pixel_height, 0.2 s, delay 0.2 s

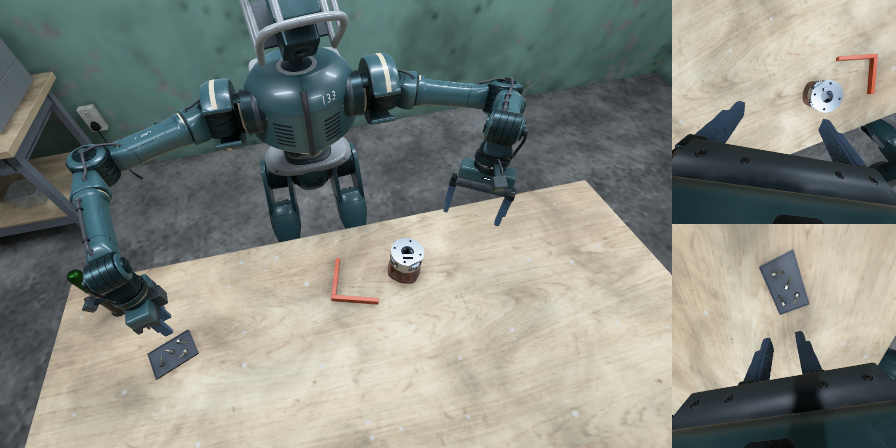R -433 745 288, 9 99 -8, -42 11 90, 32. L 283 640 498, -10 97 -24, -92 1 39, 104. Base. Camera 907, -4 80 60, 100 5 0

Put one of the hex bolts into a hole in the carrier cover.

R158338127509572500500 L471212267 B500500500
